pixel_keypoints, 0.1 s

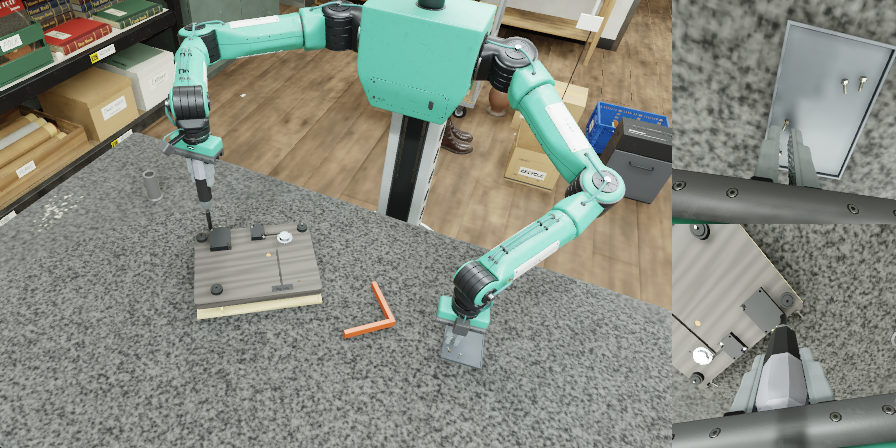R -329 -112 1163, -6 72 69, -94 -26 20, 32. L 280 276 1133, -7 73 68, 96 22 -15, 9. Base. Camera 1751, 6 -72 -69

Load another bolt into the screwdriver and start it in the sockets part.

R360368499374434500359427498 L627626502622674502607668503 B500500500
